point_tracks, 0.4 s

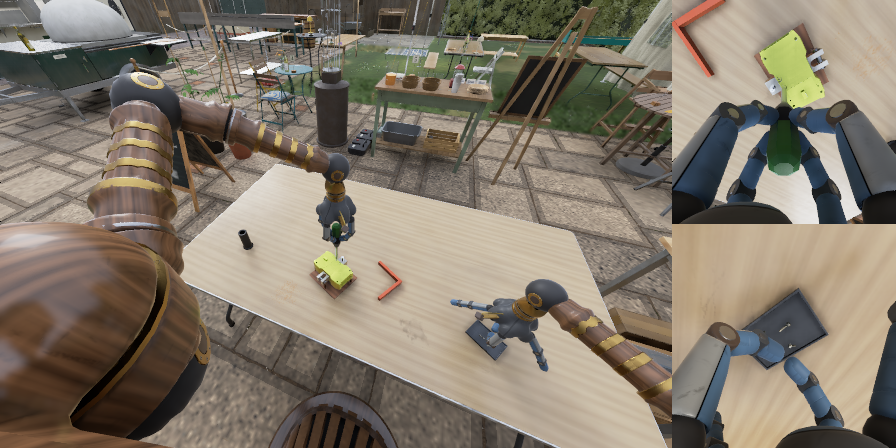R 543 380 788, 1 70 72, 72 -50 48, 8, tips 0 -14 163, 146 0 158, 0 14 163, -146 0 158. L 2 40 839, 1 69 72, -52 62 -59, 25, tips 0 22 178, 22 0 179, 0 -23 178, -22 0 178. Base. Head 23 46. Camera 1637, 0 -69 -72
0: (510.3, 318.8, 0.701)
1: (489.8, 335.2, 0.781)
2: (492.9, 329.4, 0.794)
3: (0.000, -0.014, 0.163)
4: (0.146, 0.000, 0.158)
5: (0.000, 0.014, 0.163)
6: (-0.146, 0.000, 0.158)
10: (335.1, 209.9, 0.753)
11: (332.3, 237.7, 0.826)
12: (338.6, 229.8, 0.853)
13: (0.000, 0.022, 0.178)
14: (0.022, 0.000, 0.179)
15: (0.000, -0.023, 0.178)
16: (-0.022, 0.000, 0.178)
base: (0.000, 0.000, 0.000)
head: (0.394, 0.799)

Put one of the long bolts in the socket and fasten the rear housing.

0: (510.4, 318.8, 0.701)
1: (489.8, 335.3, 0.781)
2: (492.9, 329.4, 0.794)
3: (0.000, -0.013, 0.163)
5: (0.000, 0.013, 0.163)
6: (-0.146, 0.000, 0.157)
10: (335.0, 210.8, 0.756)
11: (333.2, 237.1, 0.833)
12: (337.5, 231.9, 0.851)
13: (0.003, -0.005, 0.161)
14: (-0.018, 0.001, 0.151)
15: (0.001, 0.014, 0.152)
16: (0.015, 0.000, 0.152)
head: (0.392, 0.799)
